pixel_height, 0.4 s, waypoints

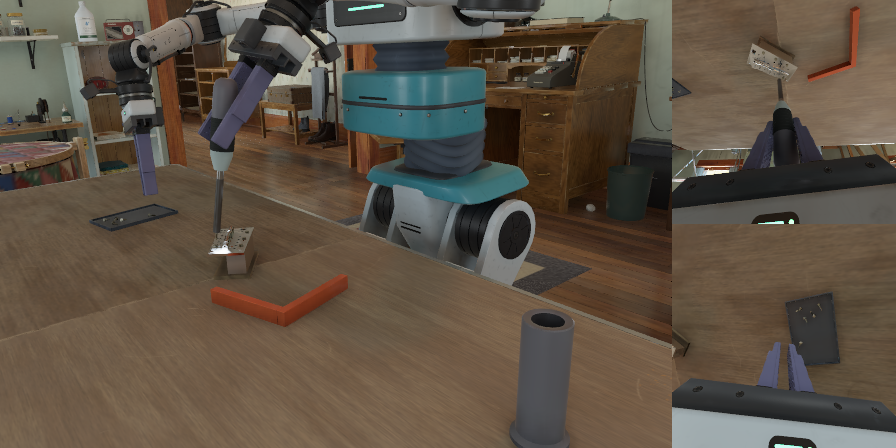R -383 257 1088, 8 98 -21, -45 22 86, 14. L -172 111 782, -55 78 -30, 58 10 -81, 34. Base. Camera 323, -1 30 95, 100 5 0

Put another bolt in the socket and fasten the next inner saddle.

R143205027525533506500 L215132214501500501466 B500500500
